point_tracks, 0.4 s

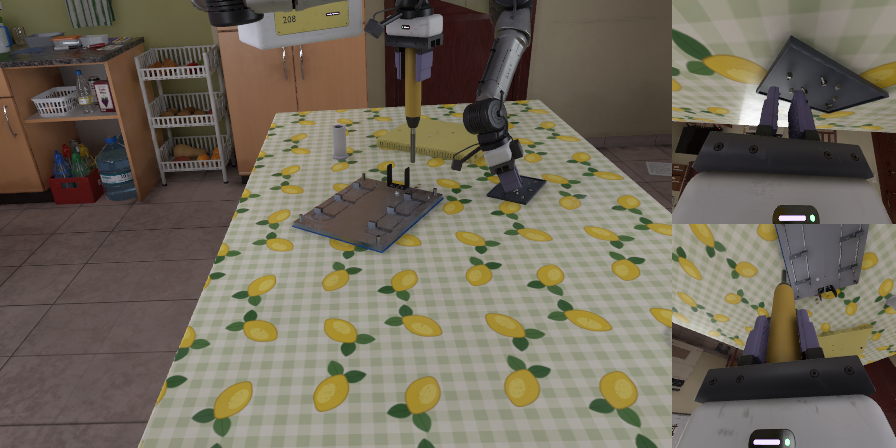R 150 -293 1043, 6 88 47, -75 -27 60, 31. L 414 -97 1275, 45 84 30, 30 -46 83, 16. Base. Camera 571, -6 -88 -47
0: (413.1, 4.6, 0.987)
1: (424.2, 72.5, 1.028)
2: (401.8, 69.9, 1.059)
10: (492.3, 136.6, 1.238)
11: (511.2, 178.8, 1.289)
12: (510.7, 184.9, 1.260)
base: (0.000, 0.000, 0.000)

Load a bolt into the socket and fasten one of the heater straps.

0: (413.2, 3.9, 0.986)
1: (417.3, 71.1, 1.036)
2: (408.6, 70.1, 1.049)
10: (492.1, 140.3, 1.243)
11: (510.9, 182.8, 1.291)
12: (510.5, 187.7, 1.267)
